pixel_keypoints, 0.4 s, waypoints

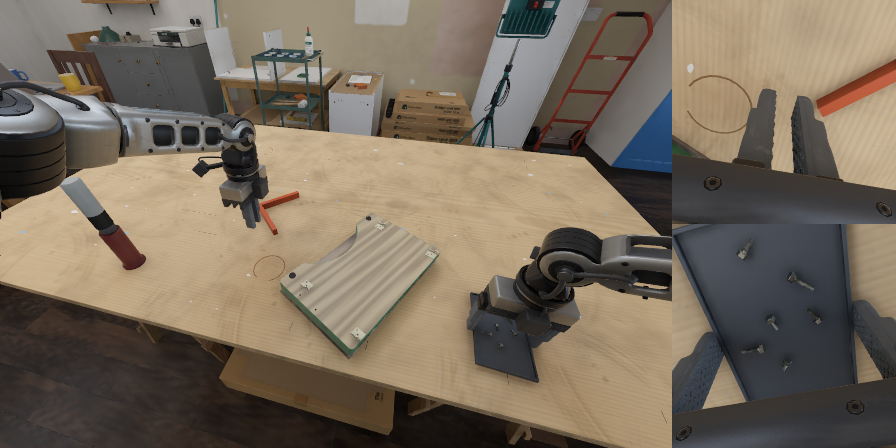R 308 198 480, 1 74 67, 95 20 -23, 96. L -196 -9 615, -3 77 64, 24 -62 75, 14. Base. Head 4 42. Camera 487, 0 -74 -67

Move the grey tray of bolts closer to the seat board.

R696606506633647503695673508 L407426499420486499413499499 B500500500 E499500
